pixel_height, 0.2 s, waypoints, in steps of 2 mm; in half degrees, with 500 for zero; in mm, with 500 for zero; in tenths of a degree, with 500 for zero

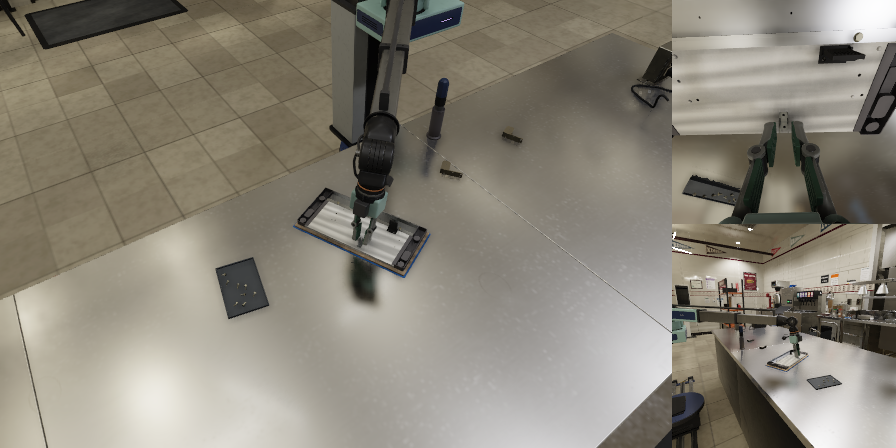R 58 841 715, -11 98 -15, 86 1 -51, 18. Base. Camera 1647, -1 74 67, 100 1 0

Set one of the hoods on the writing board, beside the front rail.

R361231409501500500500
